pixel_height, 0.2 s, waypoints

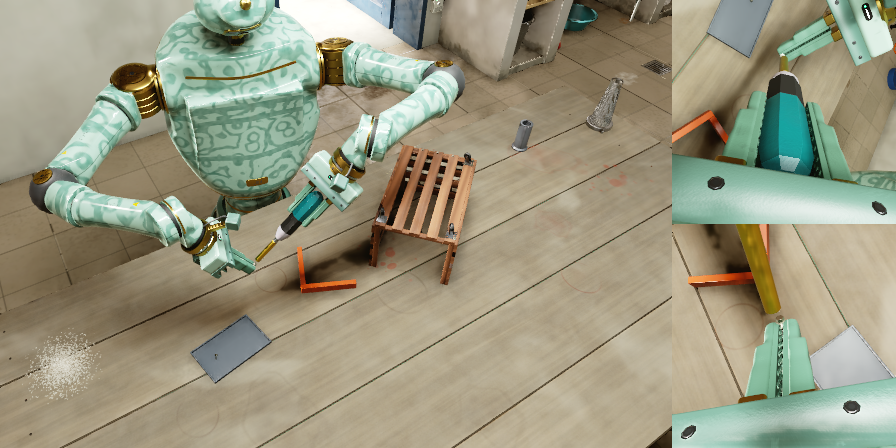R -178 867 716, 57 81 17, 29 0 -96, 2. L -63 747 751, -64 75 -18, -70 -48 53, 29. Base. Camera 1038, 0 72 70, 100 -1 0

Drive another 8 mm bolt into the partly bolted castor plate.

R247265170500500500498 L300213291500500500471 B500500500
